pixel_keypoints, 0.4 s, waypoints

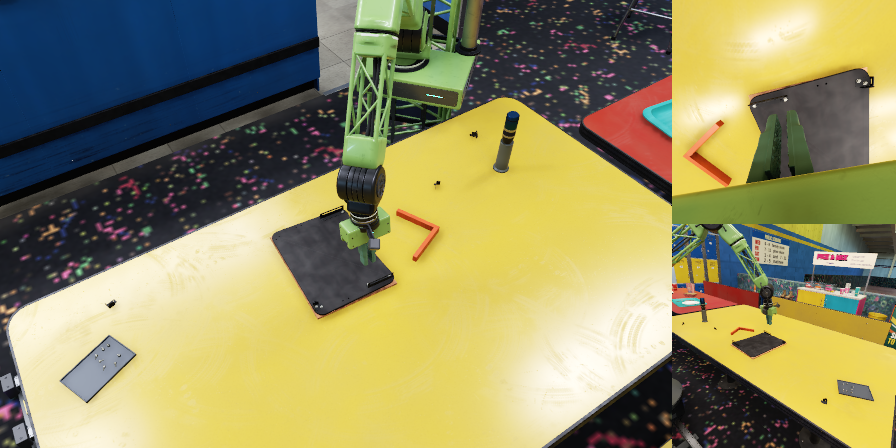R 79 95 1418, 10 77 63, -88 36 -30, 10. Base. Camera 1971, -3 -68 -73

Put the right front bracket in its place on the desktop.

R528500500536553500526560500 B506493498
